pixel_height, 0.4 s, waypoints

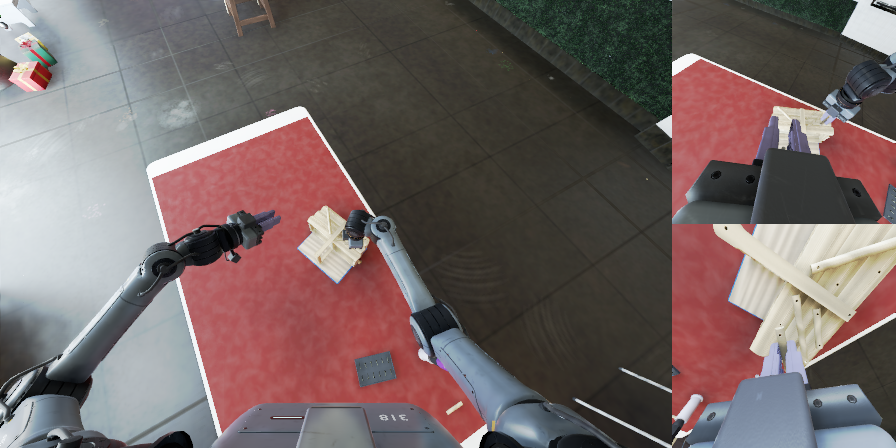R 70 856 254, 1 100 0, -2 0 100, 11. L -190 626 264, 60 53 60, 71 0 -71, 17. Base. Head 0 69. Camera 1048, 0 93 36, 100 0 0

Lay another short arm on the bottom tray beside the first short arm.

R352242179500498500497 L272217422 E501500
